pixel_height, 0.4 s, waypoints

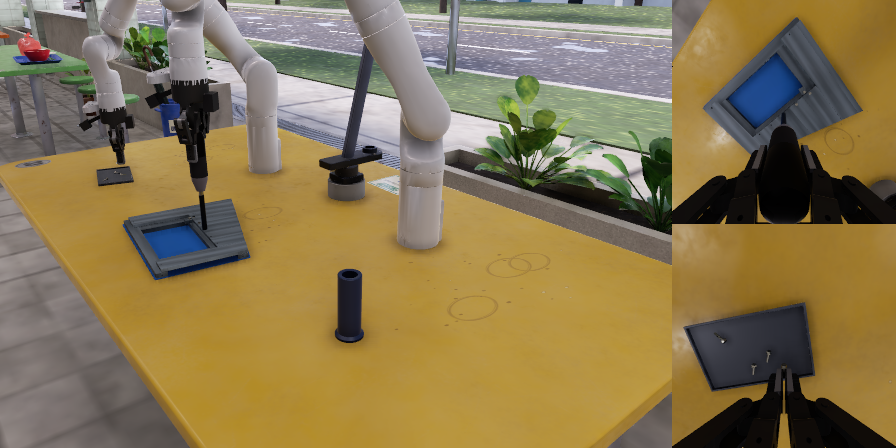R -645 484 1664, 3 100 -1, -20 2 98, 2. L -298 330 1190, 0 100 1, 18 -1 98, 37. Camera 536, 0 39 92, 100 0 0

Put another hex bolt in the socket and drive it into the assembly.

R117154070485448484498 L195149202500500500463
